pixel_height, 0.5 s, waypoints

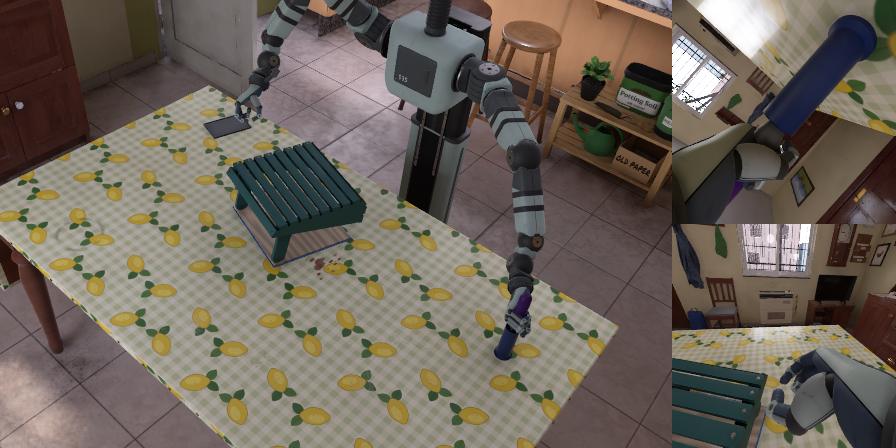R -175 1186 1681, 26 72 -64, -95 7 -31, 3, tips 15 28 90, 15 51 92, 5 37 62, -8 34 55. L 579 1306 1022, 48 10 -87, 88 -7 48, 0, tips 30 -53 87, 17 -30 58, 4 -29 58, -7 -27 53. Base. Camera 1449, 5 69 73, 100 -7 0

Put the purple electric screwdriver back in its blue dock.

R250122264500500500499t500500500i500499500m500499500r500500499 L530335137500500499500t500499499i500492490m501491492r499492490 B500500500
